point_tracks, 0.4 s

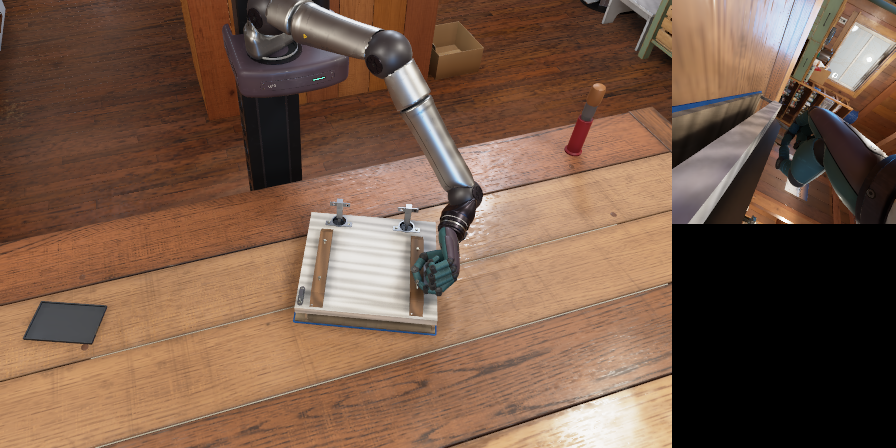R 167 128 1243, -86 51 -8, 46 69 -55, 0, tips 17 40 106, 19 53 108, 6 44 68, -10 42 60, -21 40 55. Base. Camera 1087, 1 -68 -74
0: (461.5, 254.5, 1.253)
1: (411.3, 280.1, 1.249)
2: (416.4, 287.2, 1.238)
3: (0.017, 0.040, 0.106)
4: (0.019, 0.053, 0.108)
5: (0.006, 0.044, 0.068)
6: (-0.010, 0.042, 0.060)
7: (-0.021, 0.040, 0.055)
base: (0.000, 0.000, 0.000)

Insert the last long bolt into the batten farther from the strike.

0: (462.0, 255.1, 1.253)
1: (411.9, 280.7, 1.249)
2: (417.0, 287.8, 1.238)
3: (0.018, 0.041, 0.106)
4: (0.019, 0.051, 0.106)
6: (-0.010, 0.042, 0.059)
